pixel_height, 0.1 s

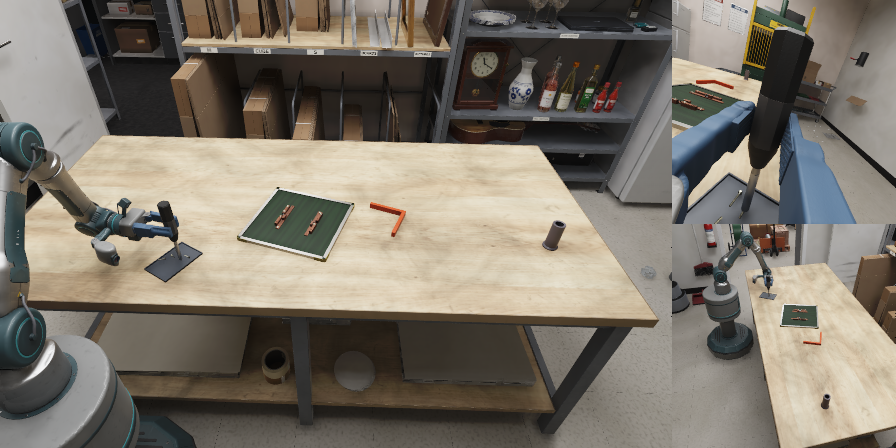R -476 790 926, 98 -3 -21, -21 0 -98, 32. Base. Camera 926, 1 63 77, 100 -1 0

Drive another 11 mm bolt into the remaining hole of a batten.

R167229136500500500468 B500500500
